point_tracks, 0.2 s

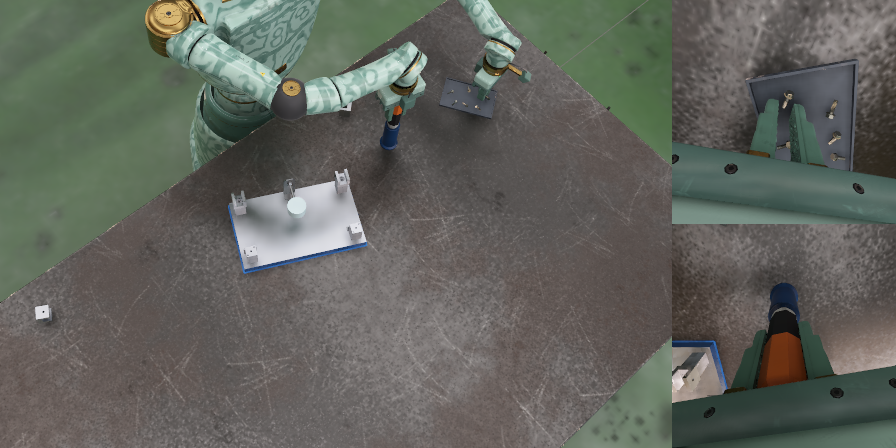R 150 -280 1966, -6 42 91, 88 -40 24, 30. L 410 -363 2165, -6 43 90, -63 69 -37, 13. Base. Camera 1795, 6 -42 -90
0: (400.9, 84.0, 1.857)
1: (385.9, 115.3, 1.960)
2: (403.0, 108.1, 1.972)
10: (493.3, 65.9, 2.056)
11: (479.4, 96.0, 2.158)
12: (486.1, 88.5, 2.171)
base: (0.000, 0.000, 0.000)

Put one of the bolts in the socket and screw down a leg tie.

0: (401.5, 80.9, 1.846)
1: (391.6, 110.4, 1.952)
2: (398.7, 107.4, 1.957)
10: (493.3, 66.2, 2.057)
11: (479.4, 96.3, 2.159)
12: (486.1, 88.8, 2.171)
